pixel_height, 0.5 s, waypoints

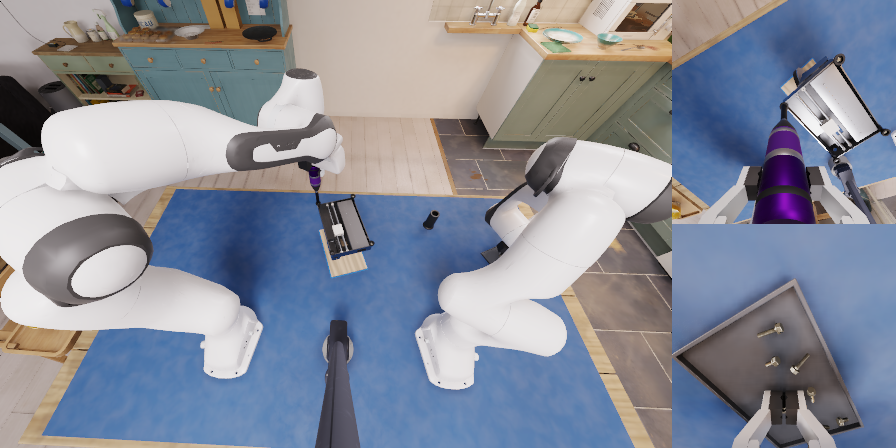R 691 885 434, -1 100 0, -12 0 -99, 3. L -69 529 556, 2 100 1, 89 -1 -46, 37. Camera 901, 0 83 55, 100 0 0

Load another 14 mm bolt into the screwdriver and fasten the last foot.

R503254016500500500503 L313170367500500500463
